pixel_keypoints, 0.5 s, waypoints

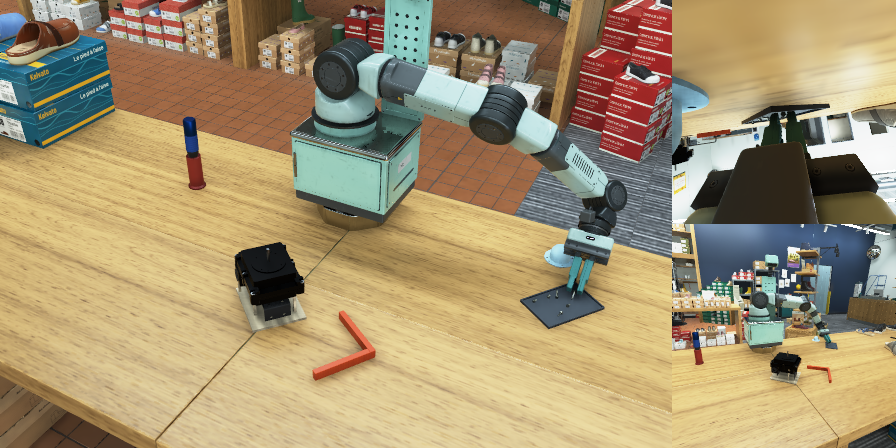R 521 136 1478, -39 88 -26, 88 27 -39, 11. Camera 973, 0 -82 -57

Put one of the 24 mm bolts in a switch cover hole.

R752518501732589499741594502
